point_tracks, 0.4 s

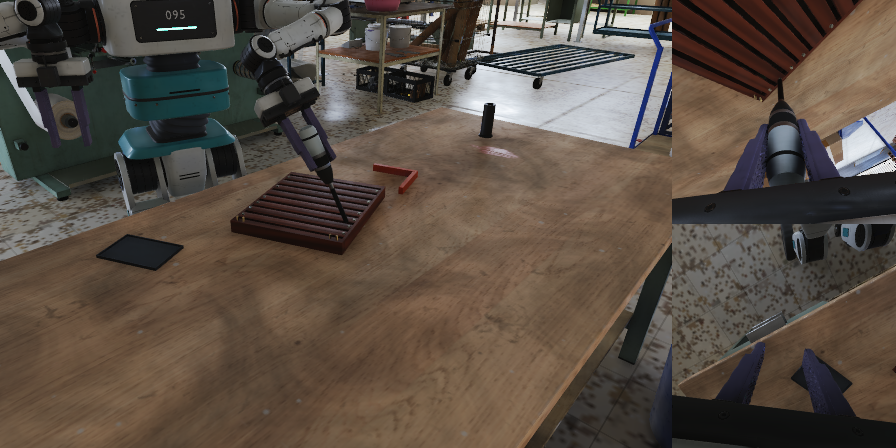R -563 -178 1074, 0 88 47, 99 -8 15, 51. L -31 -134 1054, 51 86 -2, 82 -47 33, 37. Base. Camera 559, 0 -88 -47
0: (56.0, 82.2, 1.017)
1: (52.7, 140.2, 1.068)
2: (88.4, 138.5, 1.079)
10: (290.9, 109.7, 1.056)
11: (331.1, 153.0, 1.063)
12: (308.6, 164.8, 1.044)
base: (0.000, 0.000, 0.000)

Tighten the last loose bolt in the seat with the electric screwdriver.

0: (56.1, 82.2, 1.017)
1: (52.7, 140.2, 1.069)
2: (88.4, 138.5, 1.079)
10: (273.7, 96.3, 1.056)
11: (302.4, 146.7, 1.065)
12: (294.0, 150.2, 1.057)
